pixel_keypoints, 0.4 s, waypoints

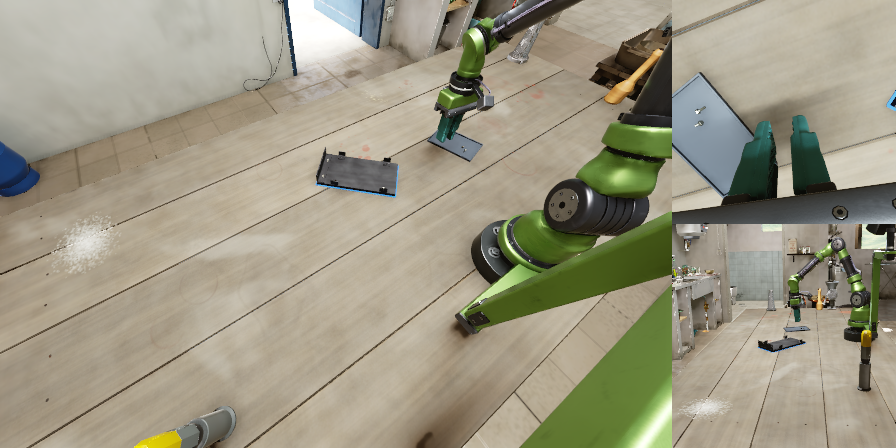R 306 -249 672, 4 59 80, -91 35 -22, 17. Camera 531, 0 -52 -85

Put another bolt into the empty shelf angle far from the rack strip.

R655317557636370559629379554
